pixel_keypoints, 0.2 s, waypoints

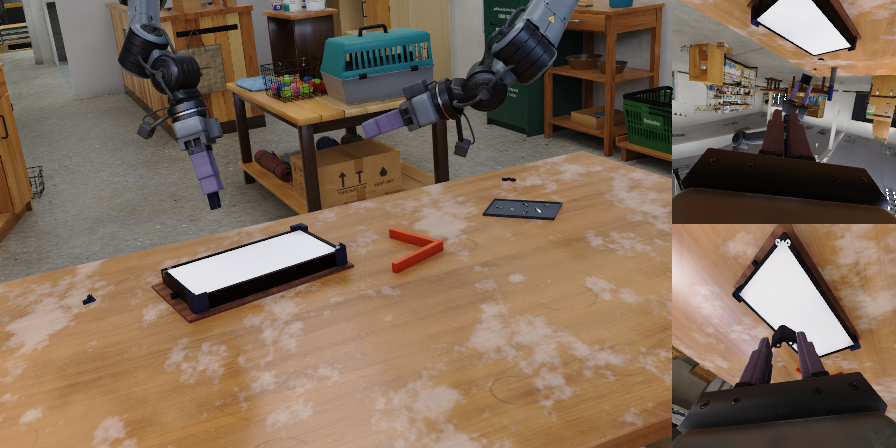R -222 -69 1399, 30 95 9, 2 -10 100, 36. L 63 -166 1344, -86 28 42, -34 30 -89, 9. Base. Camera 583, -10 -93 -35

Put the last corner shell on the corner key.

R336370496349471506357464501 L599320500533358498539353502 B500500500
